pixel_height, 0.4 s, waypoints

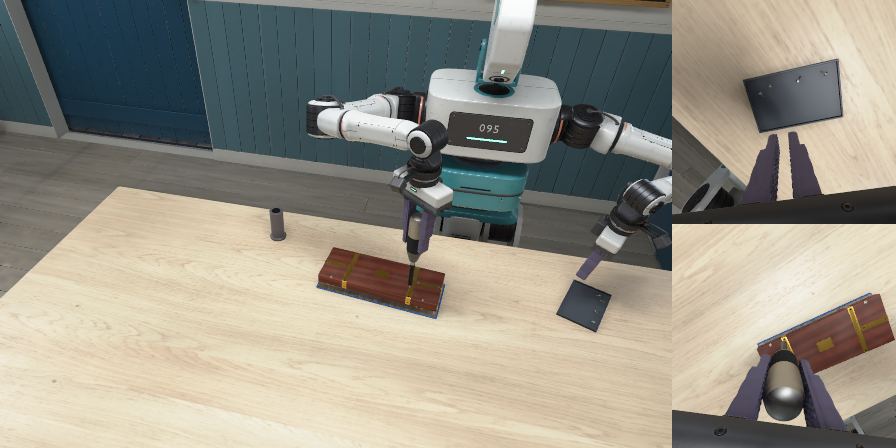R 181 714 837, 1 100 0, -60 1 80, 37. L 626 855 888, -12 98 15, -65 3 -76, 13. Base. Camera 938, 0 62 78, 100 0 0

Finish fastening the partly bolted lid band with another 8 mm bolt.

R415240225500500500463 L595276064490447484500 B500500500
